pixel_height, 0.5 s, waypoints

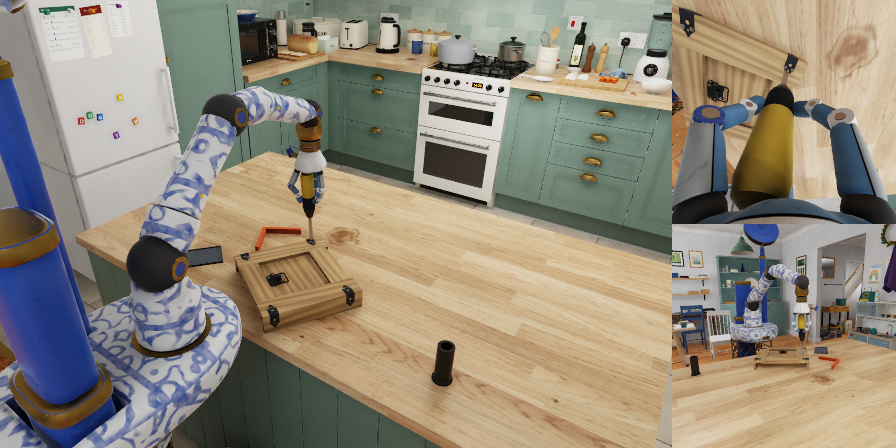R -73 646 1307, 0 100 -1, 97 0 25, 29, tips 0 -32 146, 16 9 145, -15 6 146. Base. Camera 868, 0 49 87, 100 0 0

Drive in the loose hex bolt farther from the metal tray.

R272202225499494501485t500535482i469477475m528477475 B500500500
